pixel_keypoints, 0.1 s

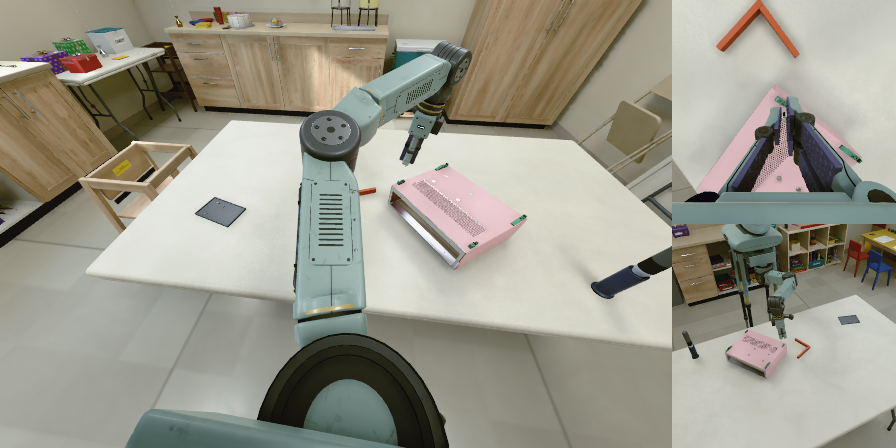R 218 -200 683, -11 61 79, 41 -69 59, 6. Base. Camera 573, 0 -66 -75

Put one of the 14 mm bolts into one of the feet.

R585353522574412518574407511 B500500500
